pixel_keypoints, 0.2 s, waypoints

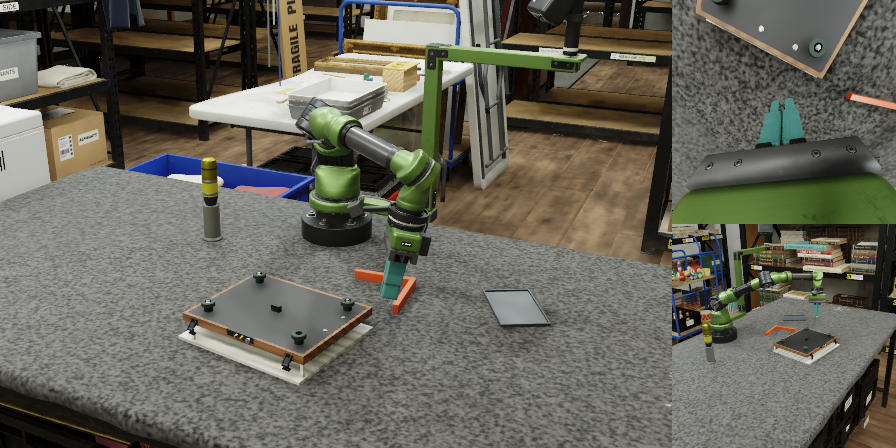R 94 114 1395, -19 92 35, -3 -36 93, 6. Camera 731, 1 -93 -36

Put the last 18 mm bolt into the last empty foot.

R525506484521607488524600484
